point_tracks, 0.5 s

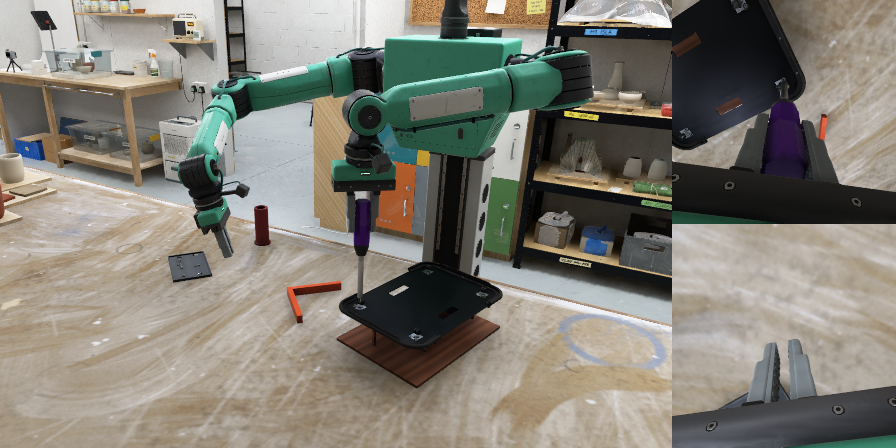R -264 66 1327, 26 90 35, 0 37 -93, 10. L 48 1 1014, -1 93 38, -99 4 -11, 29. Base. Camera 650, 1 -92 -38
0: (210.2, 205.3, 1.285)
1: (227.9, 247.5, 1.341)
2: (225.7, 252.5, 1.313)
10: (362.6, 161.4, 0.969)
11: (348.0, 224.2, 1.011)
12: (373.8, 223.3, 1.016)
base: (0.000, 0.000, 0.000)

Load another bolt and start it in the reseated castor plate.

0: (188.2, 206.3, 1.333)
1: (186.4, 248.4, 1.388)
2: (186.5, 253.6, 1.359)
10: (362.6, 160.8, 0.969)
11: (350.6, 223.5, 1.012)
12: (371.0, 222.8, 1.016)
